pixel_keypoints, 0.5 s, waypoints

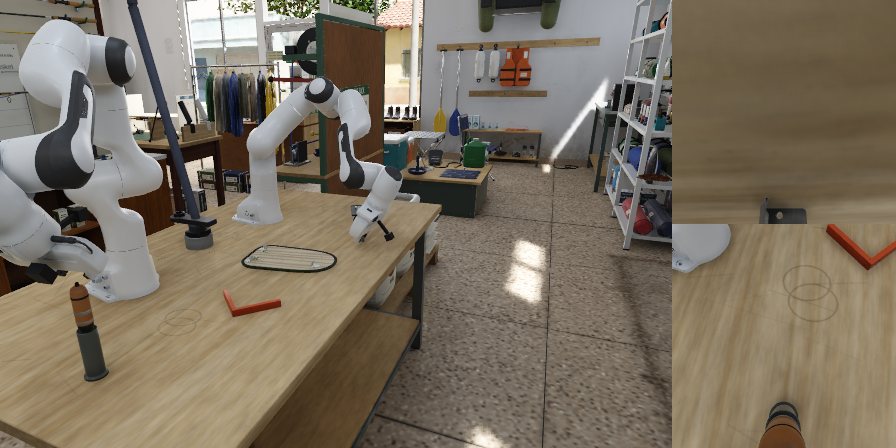R -515 94 900, 16 59 79, 97 7 -24, 56. L 94 46 1687, -36 79 50, -50 28 -82, 40. Camera 605, -2 -95 -32

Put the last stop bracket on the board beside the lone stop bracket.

R199518500224567500256572500 L538481500521522504527517498
